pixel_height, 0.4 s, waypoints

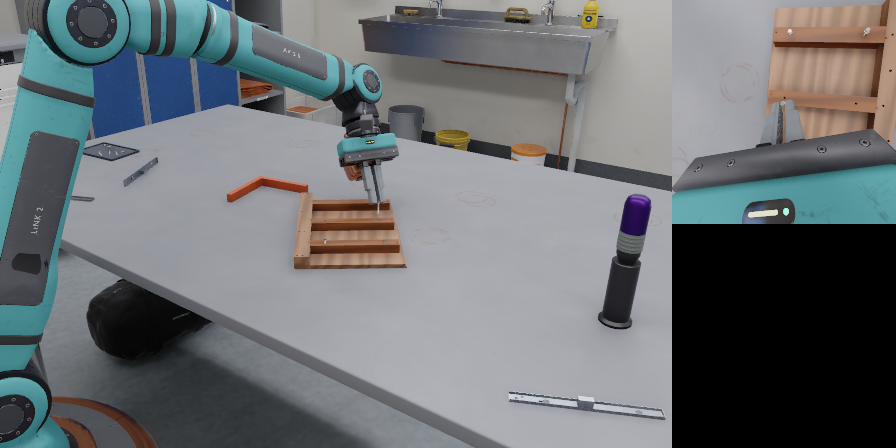R 76 462 1165, 17 86 -48, -95 3 -30, 6. Base. Camera 526, 0 41 91, 100 1 0

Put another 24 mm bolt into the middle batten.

R377201058500500500494
